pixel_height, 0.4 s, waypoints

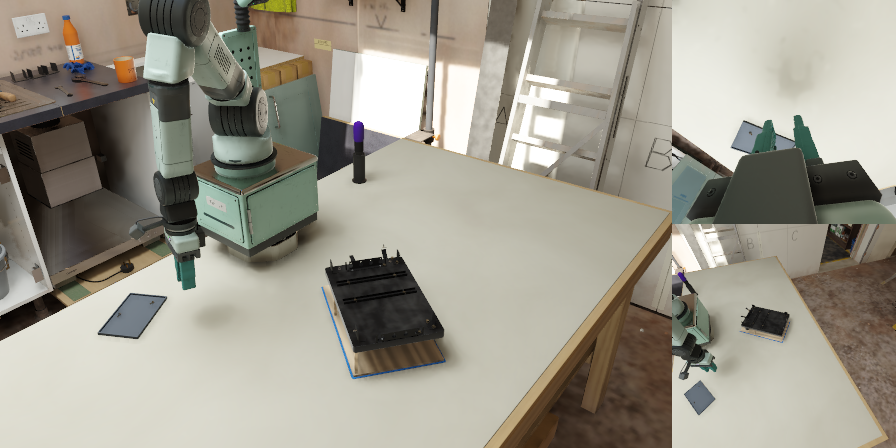R -351 736 1058, -6 100 -5, 49 -1 -87, 28. Camera 838, -2 50 87, 100 3 0

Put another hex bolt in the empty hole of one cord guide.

R146289049499500503500
